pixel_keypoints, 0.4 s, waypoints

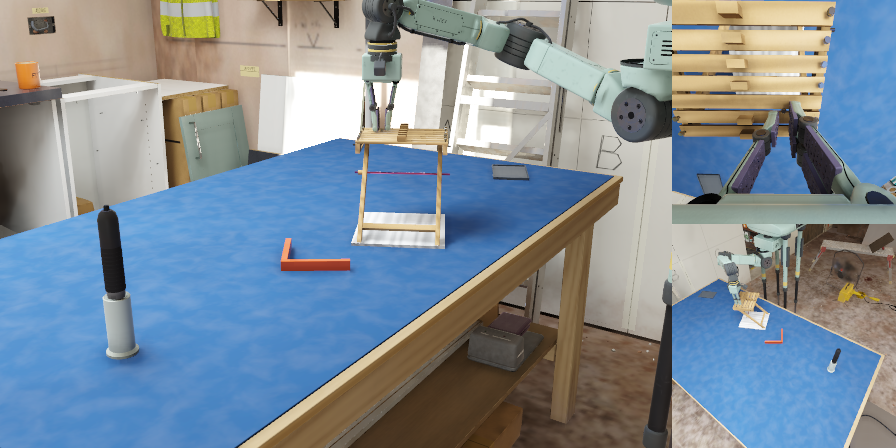R 102 -225 1634, 1 95 32, -99 -3 13, 12. Base. Camera 529, -1 -95 -32

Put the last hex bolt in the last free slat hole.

R545268501 B500500500
